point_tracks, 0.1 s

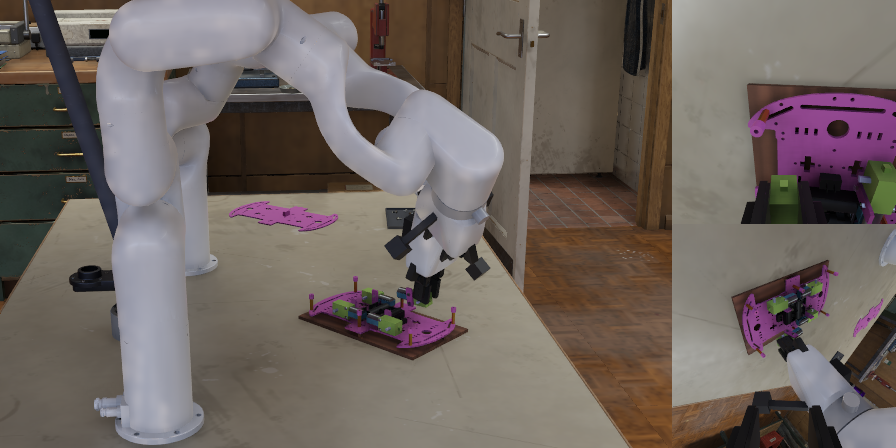R 159 22 1497, -5 41 91, -55 -77 31, 34. L 157 107 1734, -8 85 51, -66 34 -67, 18. Camera 709, 0 -95 -30
0: (454.6, 203.3, 1.387)
1: (452.4, 251.8, 1.488)
2: (431.2, 223.6, 1.505)
10: (435.1, 225.6, 1.672)
11: (419.3, 289.2, 1.721)
12: (432.6, 280.8, 1.747)

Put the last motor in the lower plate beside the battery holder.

0: (454.4, 203.4, 1.388)
1: (452.3, 251.9, 1.489)
2: (431.1, 223.6, 1.506)
10: (434.4, 231.1, 1.676)
11: (420.8, 293.6, 1.728)
12: (430.8, 287.2, 1.747)
